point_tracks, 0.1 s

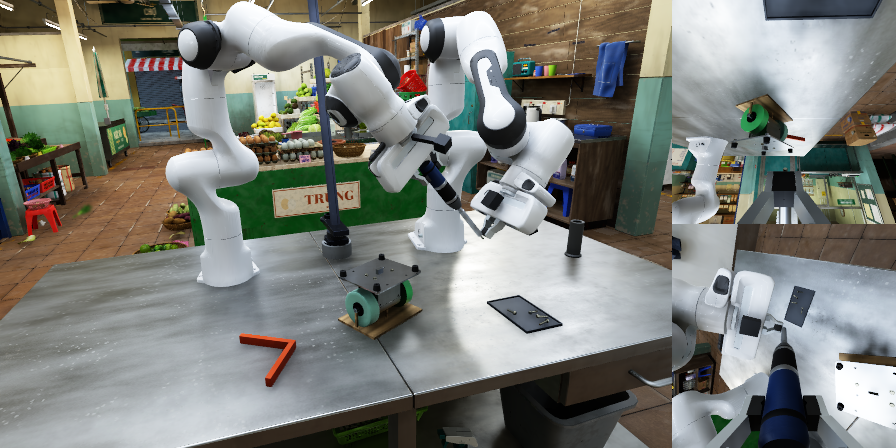R 199 -111 897, 65 66 38, -61 75 -27, 31. L 350 18 980, -56 82 10, 25 29 -92, 0. Camera 541, -5 -95 -31
0: (395.4, 128.2, 0.852)
1: (435.6, 161.9, 0.904)
2: (422.4, 179.2, 0.890)
10: (517.9, 187.7, 0.967)
11: (489.1, 232.2, 0.970)
12: (484.0, 229.5, 0.989)

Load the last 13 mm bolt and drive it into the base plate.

0: (395.2, 128.2, 0.852)
1: (431.8, 166.9, 0.899)
2: (426.6, 173.7, 0.894)
10: (517.9, 187.7, 0.967)
11: (490.5, 232.9, 0.965)
12: (482.7, 228.8, 0.994)
